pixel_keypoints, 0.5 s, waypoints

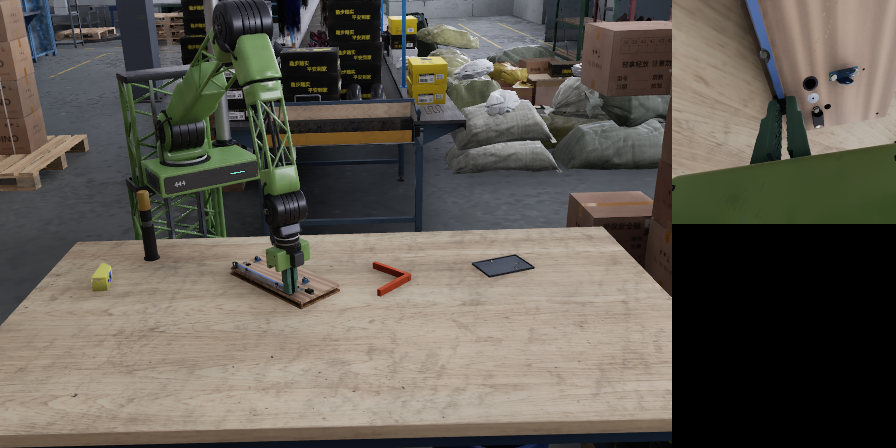R -118 183 1795, 4 93 36, 72 -28 64, 9. Base. Camera 845, -3 -93 -37

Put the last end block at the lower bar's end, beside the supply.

R451540501449605499460598502 B500500500
